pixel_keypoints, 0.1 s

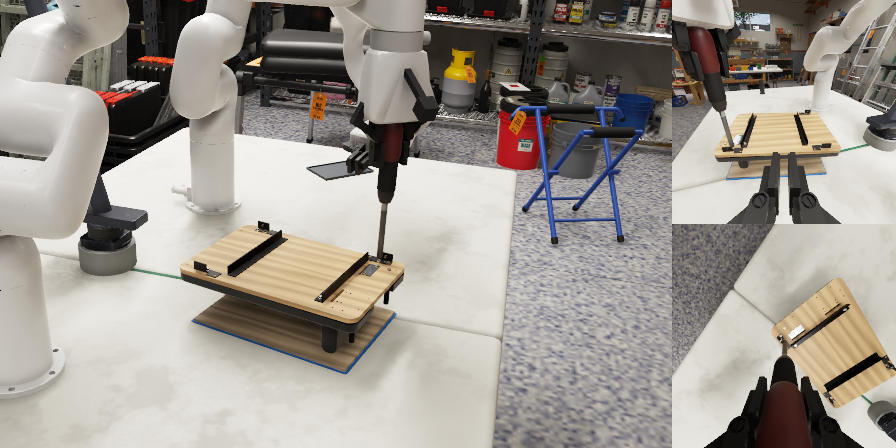R 81 -114 1067, -3 93 38, -90 13 -41, 33. L 42 -113 1269, -50 49 -71, -86 -25 44, 8. Camera 610, 5 -91 -40

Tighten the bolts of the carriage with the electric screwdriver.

R557269500558386494547387507 L551366500514402501530408499
